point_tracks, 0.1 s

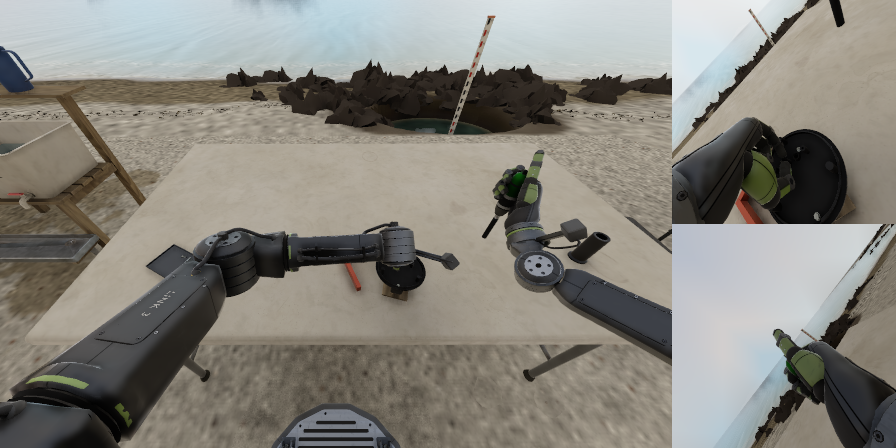R 342 -115 520, -54 -72 43, 84 -51 20, 0, tips 68 94 80, 22 47 83, 6 36 71, -12 35 71, -28 43 74. L 168 100 645, 3 66 75, -36 71 -61, 1, tips 18 -34 106, 19 -56 108, 7 -45 65, -10 -42 57, -21 -41 52. Base. Head 0 45. Camera 590, 0 -71 -71
0: (541.7, 208.4, 0.468)
1: (488.0, 172.6, 0.518)
2: (494.4, 168.4, 0.522)
3: (0.068, 0.094, 0.080)
4: (0.022, 0.047, 0.083)
5: (0.006, 0.036, 0.071)
6: (-0.012, 0.035, 0.071)
7: (-0.028, 0.043, 0.074)
10: (405.4, 231.7, 0.555)
11: (396.1, 262.7, 0.639)
12: (397.6, 256.6, 0.652)
13: (0.018, -0.034, 0.106)
14: (0.019, -0.056, 0.108)
15: (0.007, -0.045, 0.065)
16: (-0.010, -0.042, 0.057)
17: (-0.021, -0.041, 0.052)
base: (0.000, 0.000, 0.000)
head: (0.001, 0.786)

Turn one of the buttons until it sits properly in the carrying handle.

0: (541.9, 208.1, 0.468)
1: (488.0, 172.5, 0.518)
2: (494.4, 168.3, 0.522)
3: (0.064, 0.096, 0.080)
4: (0.022, 0.047, 0.081)
5: (0.005, 0.038, 0.070)
6: (-0.012, 0.036, 0.068)
7: (-0.028, 0.043, 0.072)
10: (405.3, 231.7, 0.555)
11: (396.0, 262.5, 0.640)
12: (397.6, 256.6, 0.652)
13: (0.018, -0.038, 0.105)
14: (0.020, -0.052, 0.105)
16: (-0.010, -0.042, 0.058)
